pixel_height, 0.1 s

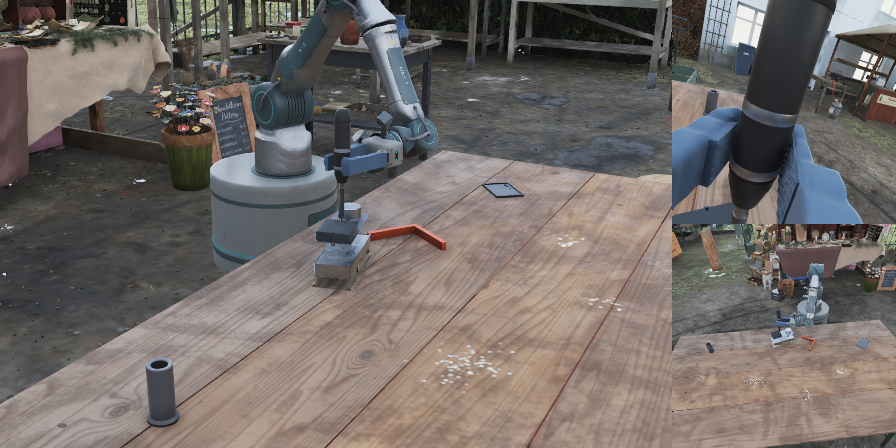R -4 461 1612, -73 3 -68, -68 0 73, 30. Base. Camera 703, 0 34 94, 100 -1 0

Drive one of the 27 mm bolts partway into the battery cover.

R332161244500500500470
